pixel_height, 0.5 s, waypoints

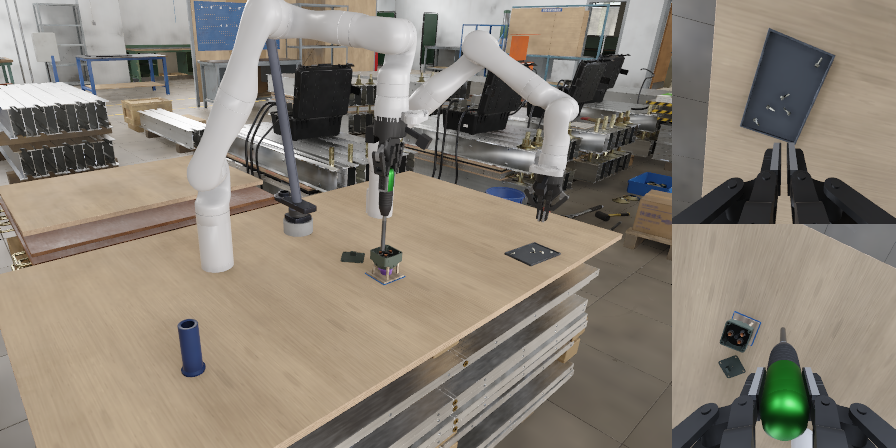R 123 326 1057, -1 100 -1, -49 -1 -87, 33. L 638 520 1349, 0 100 0, -80 0 60, 5. Camera 645, 0 38 92, 100 -1 0

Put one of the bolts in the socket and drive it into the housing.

R394176321500502499490 L542213126500500500503
